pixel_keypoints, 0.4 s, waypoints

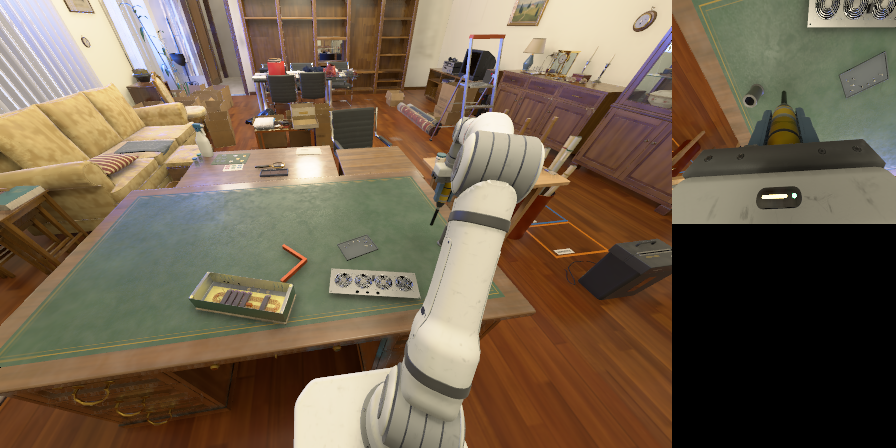R 370 -91 777, -2 75 66, -100 0 -2, 33. Base. Camera 709, 0 -75 -66

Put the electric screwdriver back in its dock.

R645403518633451512626449520 B500500500
